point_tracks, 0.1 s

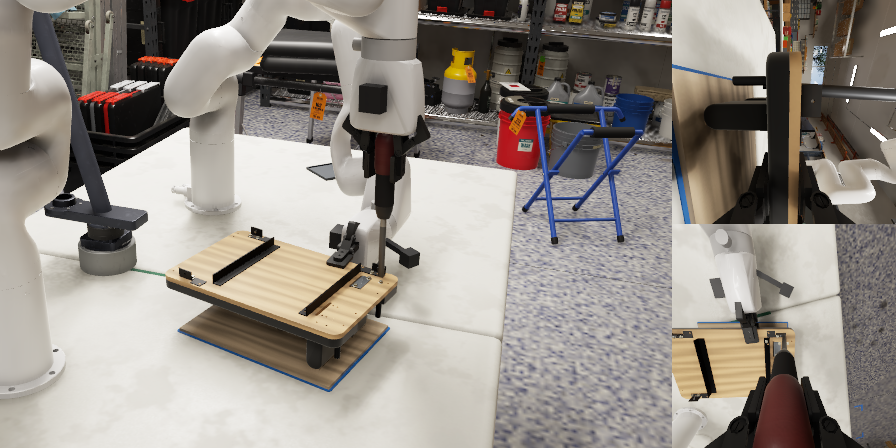R 70 -90 1020, -2 93 36, 88 19 -45, 33. L 7 70 1139, -39 39 -84, 4 -90 -43, 23. Camera 610, 5 -91 -40
0: (386.4, 78.1, 0.977)
1: (366.5, 158.5, 1.032)
2: (399.7, 163.9, 1.008)
10: (365.4, 236.5, 1.239)
11: (339.9, 254.6, 1.130)
12: (338.9, 277.8, 1.148)

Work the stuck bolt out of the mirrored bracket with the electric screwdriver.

0: (385.1, 79.8, 0.975)
1: (375.2, 161.8, 1.023)
2: (388.1, 163.5, 1.016)
10: (365.6, 235.6, 1.238)
11: (340.0, 261.1, 1.134)
12: (339.6, 271.9, 1.143)
